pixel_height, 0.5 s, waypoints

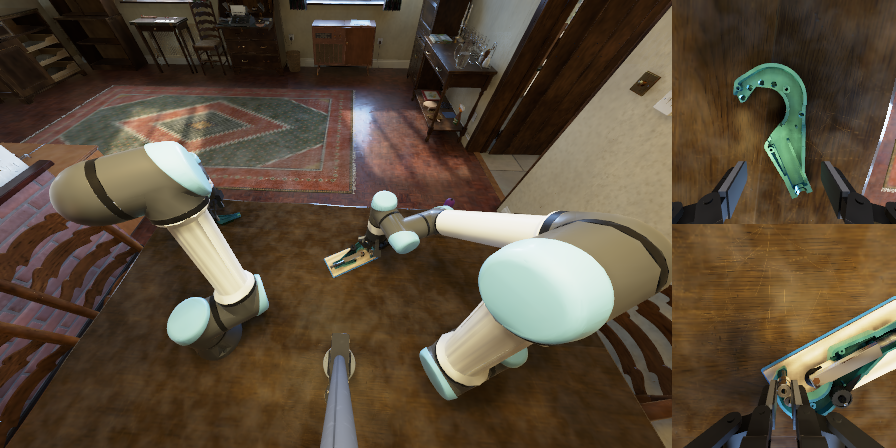R 150 783 480, 0 100 0, -100 0 7, 14. L -543 782 680, -1 100 0, -7 0 100, 75. Camera 857, 0 79 61, 100 0 0

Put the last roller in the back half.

R372249066500500500486 L218210076
